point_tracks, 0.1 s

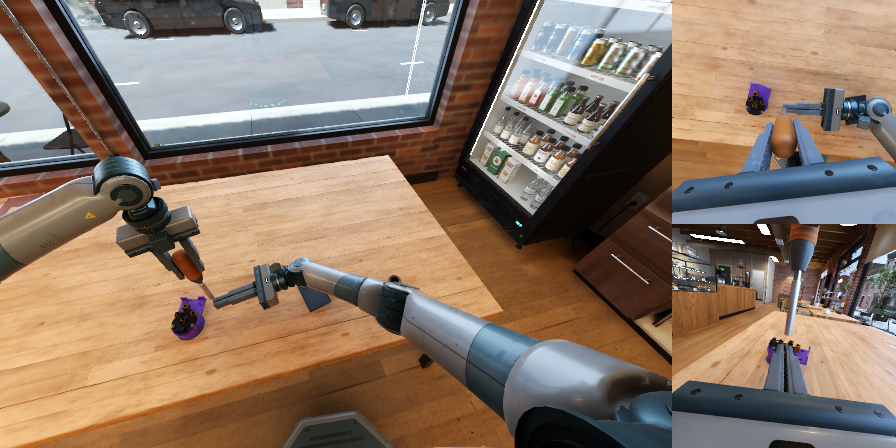R -345 232 736, -93 32 -16, -34 -68 65, 3. L -352 109 602, 0 68 73, 87 -36 34, 34. Base. Camera 779, 0 -69 -73
0: (258.1, 286.7, 0.755)
1: (218.4, 304.9, 0.729)
2: (218.1, 298.2, 0.744)
10: (164.7, 236.3, 0.515)
11: (201.1, 263.6, 0.612)
12: (177.0, 273.0, 0.593)
base: (0.000, 0.000, 0.000)

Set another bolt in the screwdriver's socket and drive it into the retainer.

0: (257.9, 286.7, 0.755)
1: (218.2, 304.5, 0.730)
2: (217.9, 298.5, 0.743)
10: (164.6, 236.1, 0.514)
11: (198.9, 264.4, 0.609)
12: (179.2, 272.0, 0.594)
